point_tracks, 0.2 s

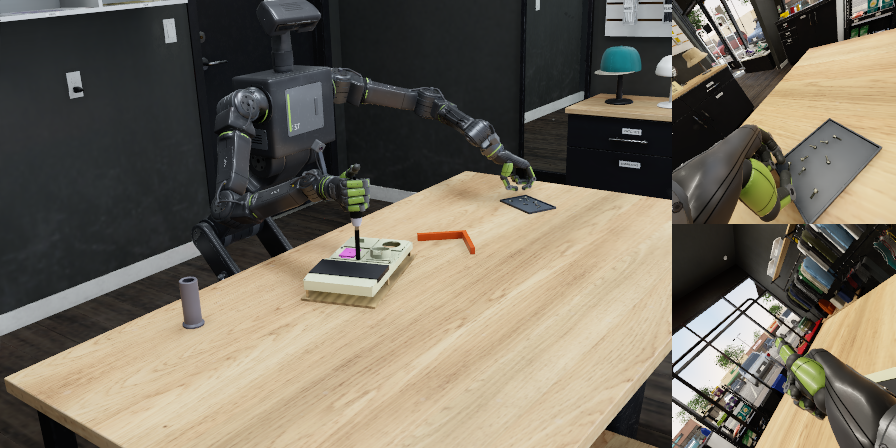R 102 -91 1789, 95 -3 -30, -28 25 -93, 0, tips 66 95 80, 22 34 71, 5 30 66, -11 29 65, -28 40 72. L 563 -98 2377, 14 99 7, -99 14 -9, 3, tips 18 -34 106, 18 -60 108, 7 -44 74, -10 -40 66, -22 -39 59. Base. Camera 731, -6 -94 -32
0: (329.9, 186.0, 1.825)
1: (380.5, 182.6, 1.798)
2: (378.5, 184.4, 1.780)
3: (0.066, 0.095, 0.080)
4: (0.022, 0.034, 0.071)
5: (0.005, 0.030, 0.066)
6: (-0.011, 0.029, 0.065)
7: (-0.028, 0.040, 0.072)
10: (514.3, 151.8, 2.369)
11: (515.5, 191.4, 2.376)
12: (522.6, 190.4, 2.378)
13: (0.018, -0.034, 0.106)
14: (0.018, -0.060, 0.108)
15: (0.007, -0.044, 0.074)
16: (-0.010, -0.040, 0.066)
17: (-0.022, -0.039, 0.059)
base: (0.000, 0.000, 0.000)

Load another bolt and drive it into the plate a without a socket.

0: (329.7, 186.6, 1.824)
1: (380.3, 183.0, 1.797)
2: (378.3, 184.9, 1.779)
3: (0.064, 0.096, 0.080)
4: (0.022, 0.037, 0.065)
5: (0.005, 0.034, 0.059)
6: (-0.011, 0.031, 0.061)
7: (-0.028, 0.041, 0.071)
10: (514.7, 155.7, 2.361)
11: (515.7, 195.3, 2.369)
12: (522.8, 194.3, 2.372)
14: (0.018, -0.059, 0.108)
15: (0.007, -0.043, 0.074)
17: (-0.021, -0.039, 0.059)
